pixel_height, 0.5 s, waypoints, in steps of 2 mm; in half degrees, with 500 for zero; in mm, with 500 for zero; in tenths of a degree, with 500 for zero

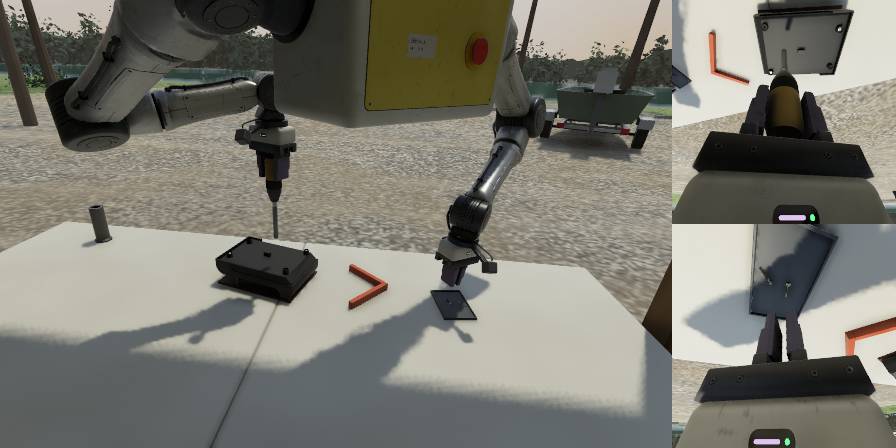R 299 464 754, -8 100 3, -87 -6 -48, 9. L -134 223 795, 0 100 -1, -82 1 58, 37. Base. Camera 1287, 1 40 92, 100 -3 0

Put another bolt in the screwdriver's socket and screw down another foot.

R449282406496539492501 L273171532500500500490 B500500500
